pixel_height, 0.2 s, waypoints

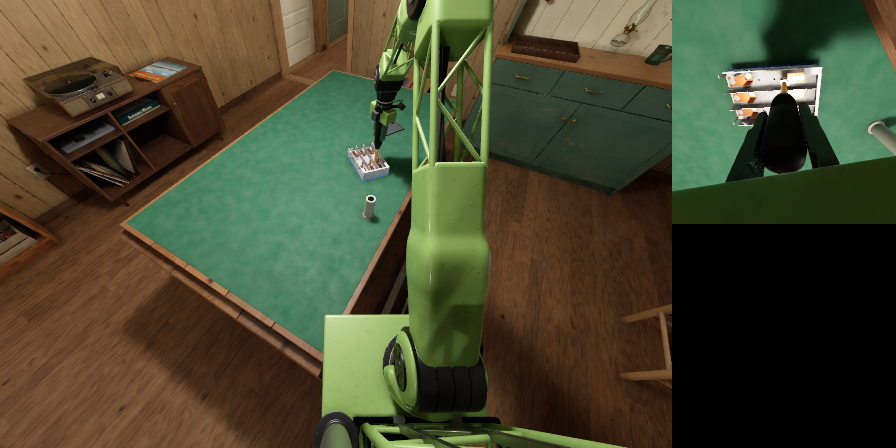R 188 613 912, 1 100 1, 51 0 -86, 37. Base. Head 0 54. Camera 773, 0 81 59, 100 0 0

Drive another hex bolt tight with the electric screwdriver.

R378138154500500500464 B500500500
